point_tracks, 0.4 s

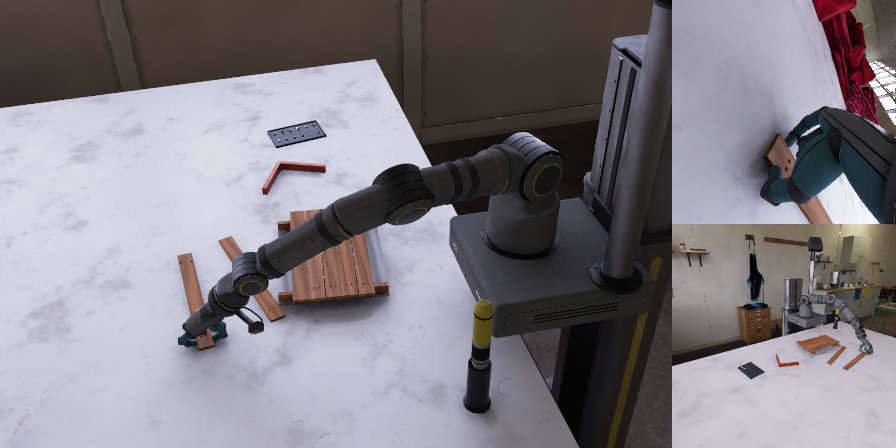R -259 234 1469, -3 59 81, -96 21 -20, 17, tips 14 18 91, 14 59 92, 6 38 53. Base. Camera 1802, -6 -80 -59
0: (196.7, 311.2, 1.373)
1: (213.0, 339.0, 1.473)
2: (194.5, 343.6, 1.466)
3: (0.014, 0.018, 0.091)
4: (0.014, 0.059, 0.092)
5: (0.006, 0.038, 0.053)
base: (0.000, 0.000, 0.000)

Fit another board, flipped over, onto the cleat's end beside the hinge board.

0: (216.8, 330.8, 1.328)
1: (228.6, 359.1, 1.427)
2: (217.5, 361.9, 1.423)
3: (0.014, 0.029, 0.087)
4: (0.016, 0.046, 0.087)
5: (0.006, 0.037, 0.053)
